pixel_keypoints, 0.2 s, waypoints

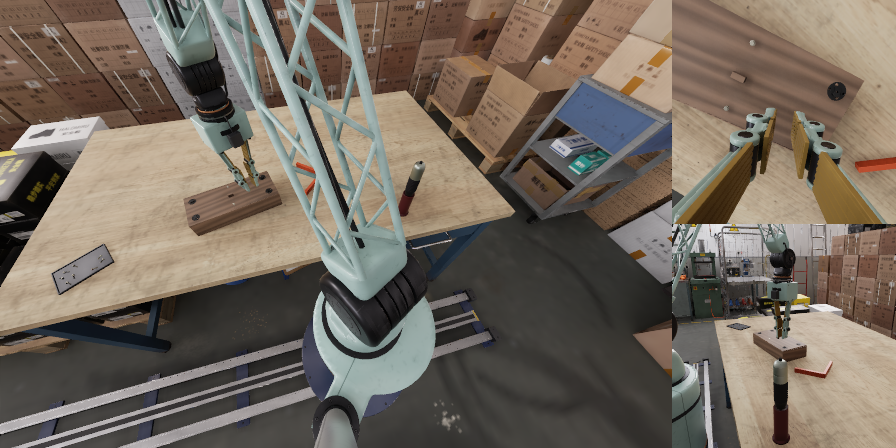R -300 -146 773, 3 58 81, 69 -60 40, 21. Base. Camera 668, 0 -57 -82

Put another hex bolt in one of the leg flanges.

R361400464378450464385437472 B500500500
